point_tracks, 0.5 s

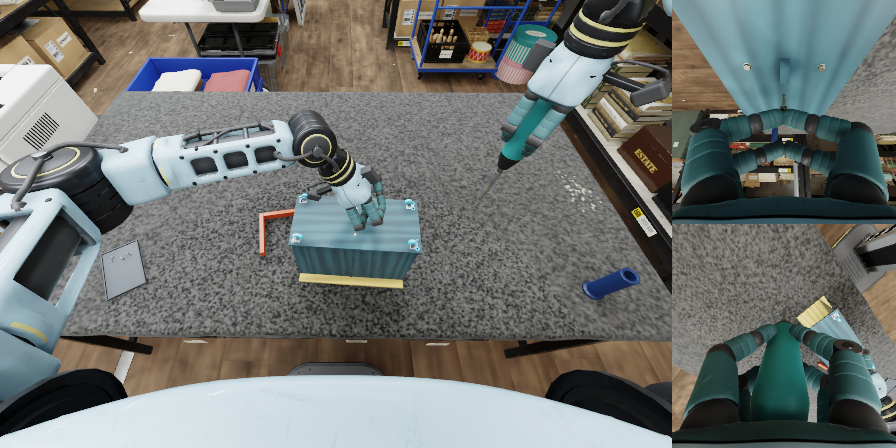R 288 -132 417, 1 51 86, -71 61 -35, 12, tips 19 -15 129, 19 13 129, -19 7 128, -19 -8 128. L 85 -24 555, 56 47 68, 7 -85 53, 0, tips 19 5 109, 19 -6 109, -19 -6 109, -19 6 109. Base. Head 0 58. Camera 1443, 0 -53 -85
0: (580.1, 57.1, 0.314)
1: (525.3, 132.8, 0.422)
2: (515.8, 142.9, 0.411)
3: (0.019, -0.015, 0.129)
4: (0.019, 0.013, 0.129)
5: (-0.019, 0.007, 0.128)
6: (-0.019, -0.008, 0.128)
10: (345.4, 177.1, 0.473)
11: (376.1, 207.4, 0.560)
12: (376.3, 215.3, 0.550)
13: (0.019, 0.005, 0.109)
14: (0.019, -0.006, 0.109)
15: (-0.019, -0.006, 0.109)
16: (-0.019, 0.006, 0.109)
base: (0.000, 0.000, 0.000)
head: (0.001, 1.013)

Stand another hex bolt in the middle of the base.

0: (580.5, 56.1, 0.313)
1: (523.8, 134.1, 0.419)
2: (517.8, 140.5, 0.412)
3: (0.017, 0.011, 0.114)
4: (0.025, -0.022, 0.104)
5: (-0.012, -0.017, 0.112)
6: (-0.012, 0.016, 0.113)
10: (329.4, 189.7, 0.504)
11: (376.5, 209.6, 0.565)
12: (376.6, 217.6, 0.555)
13: (0.019, 0.002, 0.106)
14: (0.019, 0.001, 0.104)
15: (-0.019, 0.000, 0.105)
16: (-0.019, 0.000, 0.105)
